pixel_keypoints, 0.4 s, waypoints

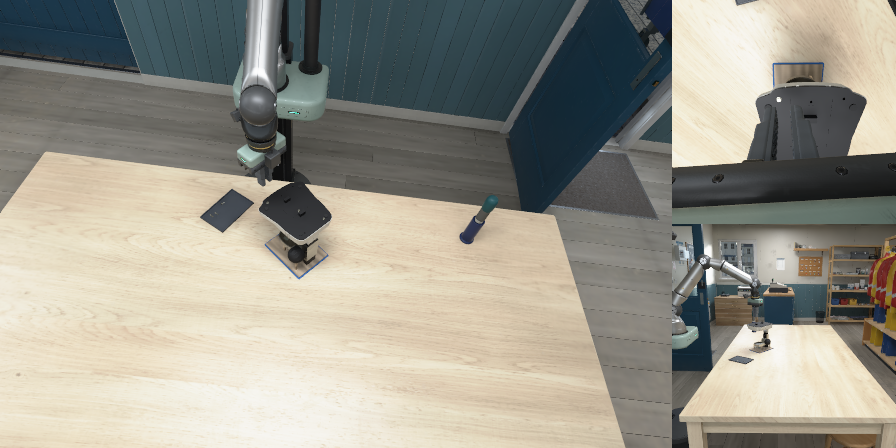R -180 -115 965, -9 57 82, 65 -59 48, 12. Base. Camera 1788, 9 -57 -82

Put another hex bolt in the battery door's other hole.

R378391600381443590389433590 B500500500
